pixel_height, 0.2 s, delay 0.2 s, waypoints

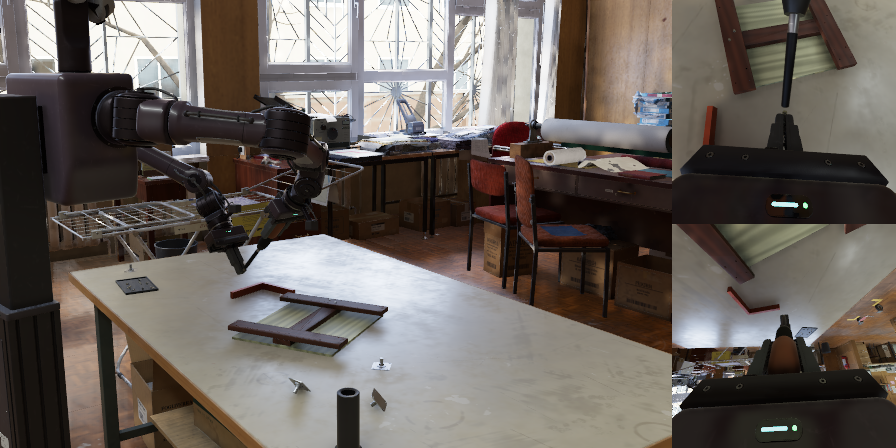R -166 419 1855, -49 71 50, -72 0 -69, 35. L -264 546 1956, 44 78 -45, -72 0 -70, 2. Base. Camera 651, 0 21 98, 100 0 0

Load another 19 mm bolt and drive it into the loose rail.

R271231233500500500465 L240266110499500501499 B500500500
